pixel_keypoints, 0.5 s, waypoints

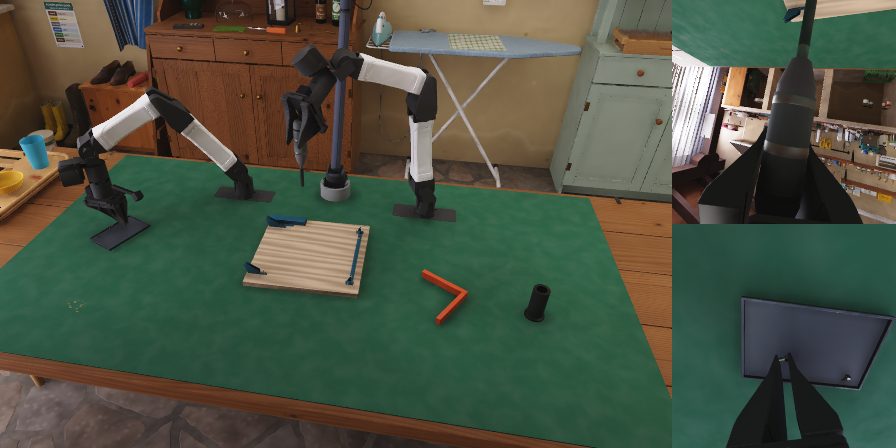R -642 -9 1549, 0 81 58, -25 56 -79, 10. L -106 -209 1310, -50 82 -28, 81 33 -47, 35. Camera 916, 0 -82 -58

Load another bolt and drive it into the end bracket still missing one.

R278447503289494501288499506 L482326500466381502452375498
